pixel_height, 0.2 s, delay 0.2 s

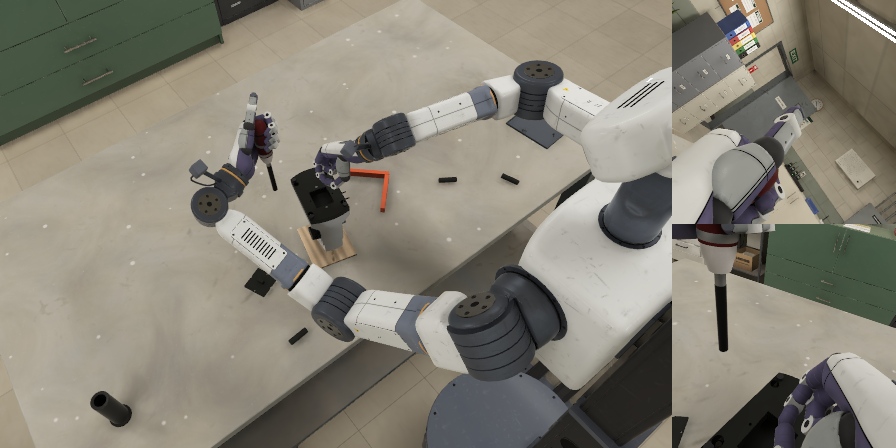R -80 920 763, -36 89 -27, -66 -4 75, 0, tips 18 41 106, 19 52 107, 6 44 68, -10 42 60, -21 40 55. L -139 727 761, 94 -20 27, 30 15 -94, 0, tips 69 -93 79, 22 -38 76, 5 -33 69, -11 -29 62, -29 -42 73. Base. Camera 1165, -5 81 58, 100 6 0

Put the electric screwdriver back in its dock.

R324183246500500500500t500501500i500500499m500500500r500500499l500500500 L287122439500500501500t494497501i500500497m500498494r499497496l500500499 B500588500
